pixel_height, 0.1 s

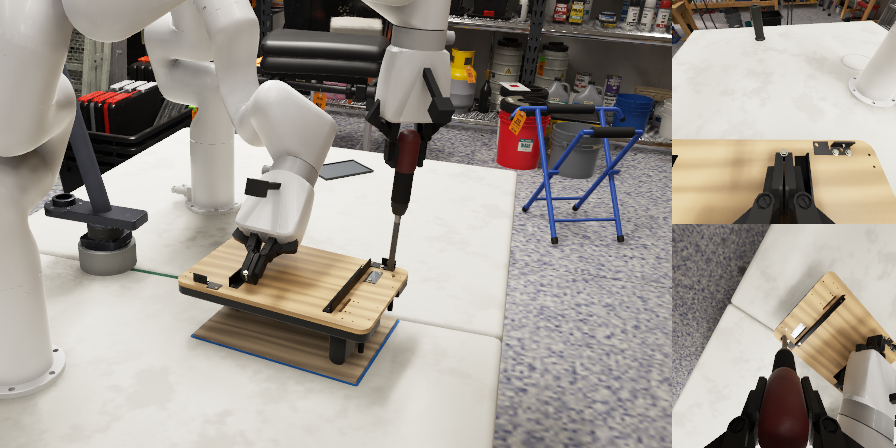R 120 315 996, -3 100 -3, -94 -3 -33, 34. L -96 488 932, -30 62 -72, -92 0 38, 2. Camera 610, 2 40 91, 100 -5 0

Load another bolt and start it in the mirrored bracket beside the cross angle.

R404149295500500500466 L252267120500500500498
